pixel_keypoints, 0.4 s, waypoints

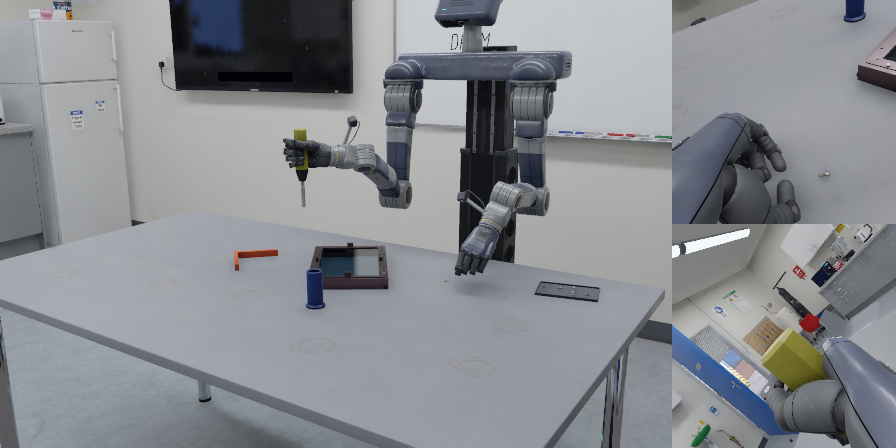R -132 -195 1838, -58 17 -80, -80 -27 53, 0, tips 37 63 103, 20 35 71, 5 34 71, -9 29 68, -21 28 67. L 325 132 1805, -26 88 40, 47 -24 85, 2, tips 17 -35 106, 19 -60 107, 6 -43 74, -10 -40 66, -22 -39 59. Base. Camera 602, -2 -97 -24

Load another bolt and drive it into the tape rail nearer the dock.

R477383500452390500447388500t498511493i502509482m500510484r498513483l498512477 L686489479678554475678560469t500500500i500500500m500500500r500500500l500500500 B500500500
